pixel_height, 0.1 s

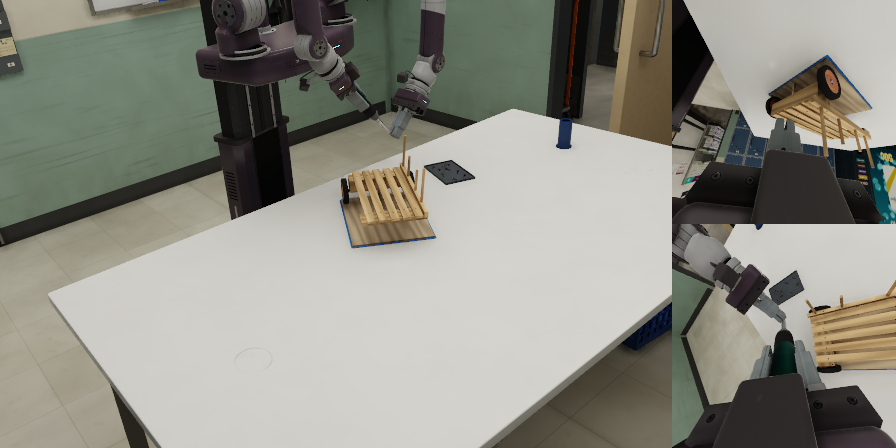R 26 507 1634, 50 76 41, 14 39 -91, 31. L 117 630 1710, -50 76 -41, 62 0 -78, 2. Base. Camera 794, -4 47 88, 100 8 0

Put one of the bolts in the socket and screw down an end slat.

R360100288500500500490 L394131165500500500502 B500500500
